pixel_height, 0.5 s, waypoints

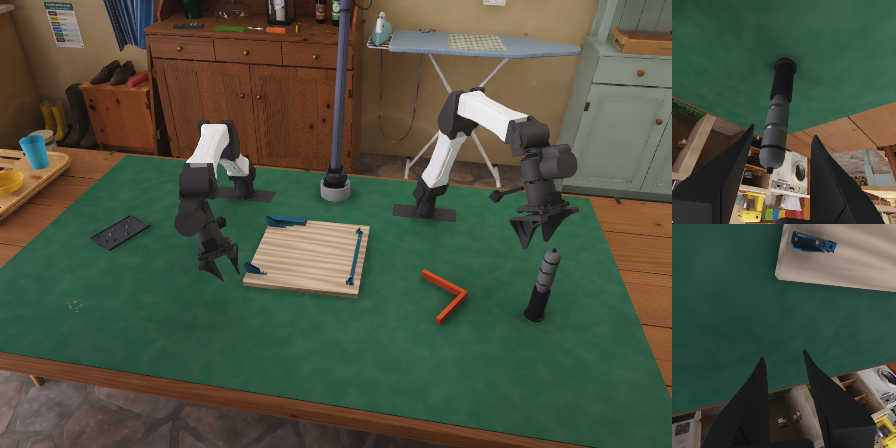R -262 829 955, 35 87 -34, 93 -27 27, 41. L 471 729 960, 23 85 -48, 91 0 42, 62. Camera 916, 0 58 82, 100 0 0

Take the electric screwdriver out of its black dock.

R190267087515549499504 L533240187500500500500
